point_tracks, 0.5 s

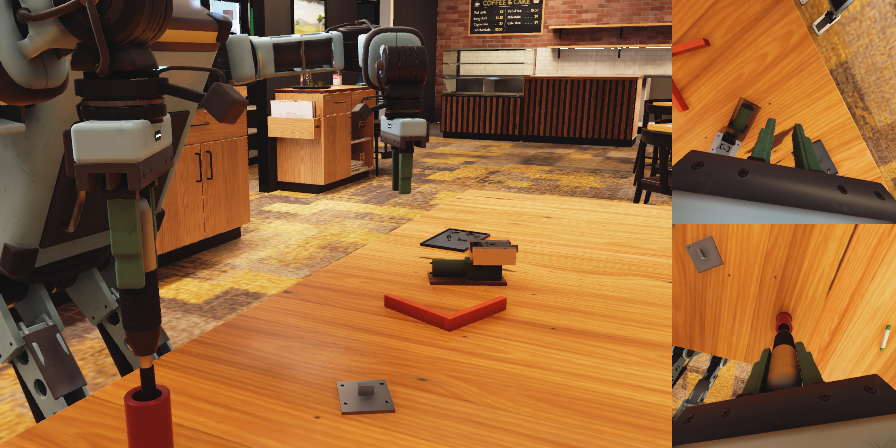R -164 34 549, 1 97 24, 2 24 -97, 32. L 117 -69 1189, 0 97 23, -24 -22 94, 25. Base. Camera 369, -1 -97 -24
0: (124.5, 117.7, 0.520)
1: (144.7, 255.2, 0.574)
2: (127.8, 274.0, 0.523)
10: (401.9, 116.9, 1.161)
11: (396.4, 182.5, 1.210)
12: (404.7, 186.7, 1.167)
base: (0.000, 0.000, 0.000)

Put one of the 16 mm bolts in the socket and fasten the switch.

0: (144.7, 14.7, 0.529)
1: (158.4, 162.3, 0.567)
2: (152.6, 165.9, 0.548)
10: (401.9, 116.9, 1.161)
11: (396.4, 182.5, 1.210)
12: (404.7, 186.7, 1.168)
